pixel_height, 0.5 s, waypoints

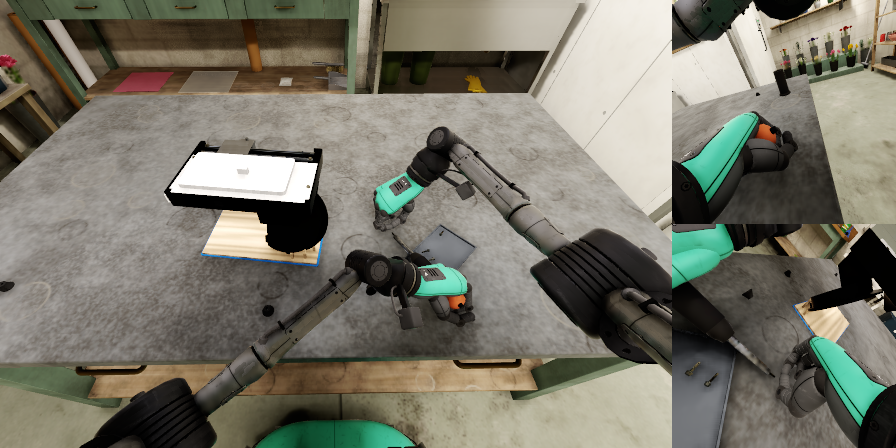R 130 521 424, 3 100 1, -94 3 -33, 0, tips 17 41 106, 20 52 107, 7 44 65, -10 43 57, -22 41 52. L 227 516 205, 42 87 -26, -89 32 -34, 0, tips 36 -64 103, 20 -36 70, 5 -35 70, -9 -32 64, -22 -32 59. Base. Camera 531, 0 77 64, 100 0 0

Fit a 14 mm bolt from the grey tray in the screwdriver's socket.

R389224017500500500500t501504498i500497499m500500500r500500500l501500500 L458322033500500500500t499499499i501490486m500492487r500487492l500492490 B500500500
